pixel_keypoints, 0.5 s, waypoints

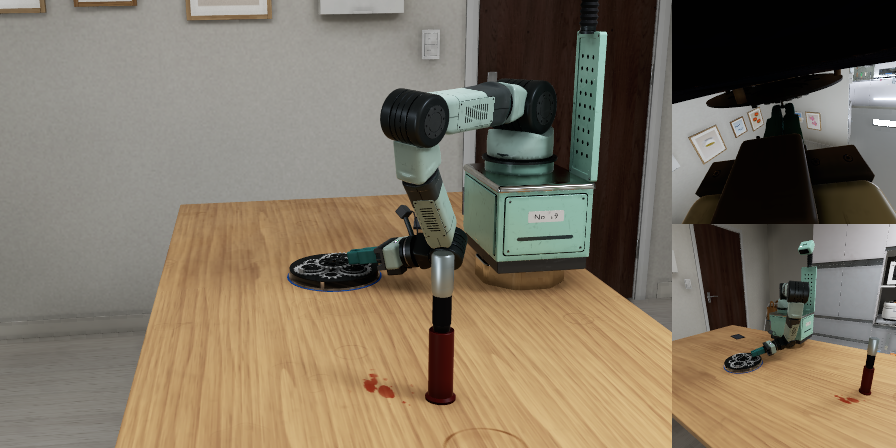R 42 73 1787, -87 10 49, -45 24 -86, 6. Camera 594, -2 -97 -26

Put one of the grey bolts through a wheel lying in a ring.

R567544500520549499516552502
